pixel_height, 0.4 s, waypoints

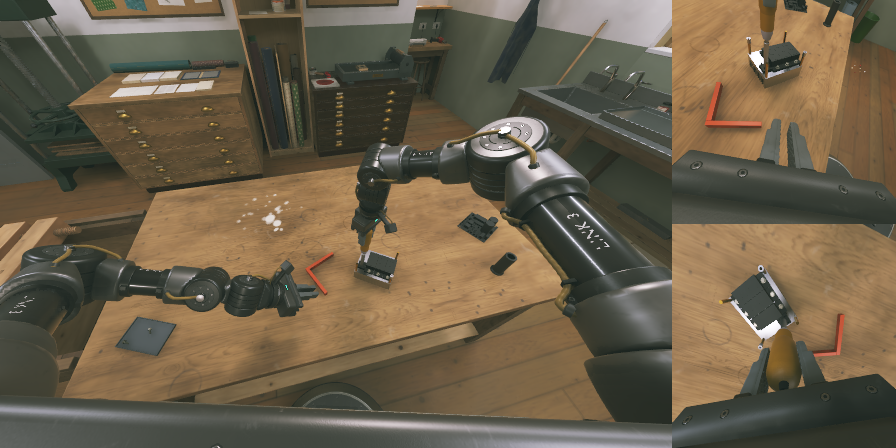R 98 579 454, -1 100 1, -69 0 -72, 34. L -70 630 291, 68 65 34, 44 0 -90, 11. Base. Camera 798, 0 75 66, 100 0 0

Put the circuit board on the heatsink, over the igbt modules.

R365237219500500500466 L312291167500500499500 B500500501
